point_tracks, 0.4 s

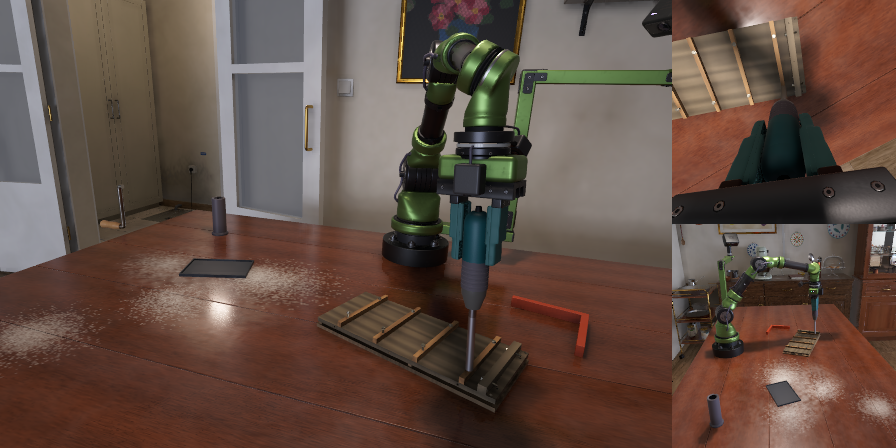R 181 35 527, 1 98 21, 76 13 -63, 34. Camera 371, 3 -96 -27
0: (481.1, 156.3, 0.502)
1: (455.4, 246.9, 0.544)
2: (496.2, 253.9, 0.510)

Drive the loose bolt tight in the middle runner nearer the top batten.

0: (439.8, 158.6, 0.540)
1: (436.6, 247.9, 0.564)
2: (467.0, 247.2, 0.535)
